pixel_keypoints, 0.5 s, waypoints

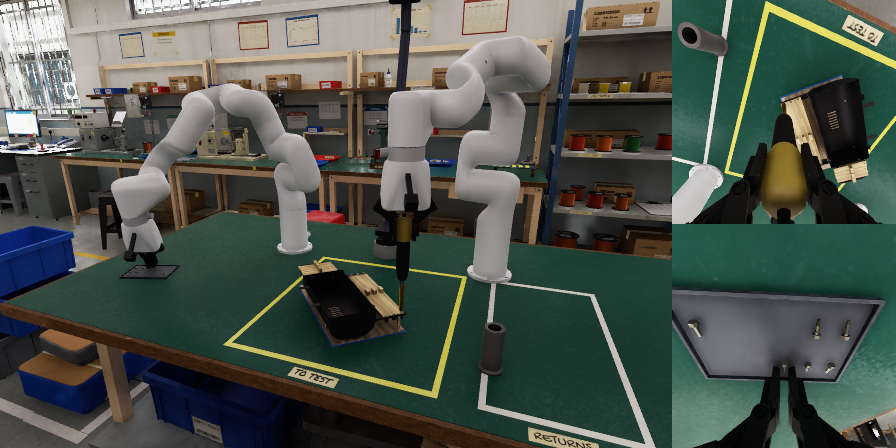R -599 114 1321, 3 84 54, -100 1 3, 8. L 146 11 882, 2 95 30, -100 1 4, 35. Camera 530, -2 -95 -30

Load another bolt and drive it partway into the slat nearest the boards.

R304507501321553501310553501 L568426501562508500571508502
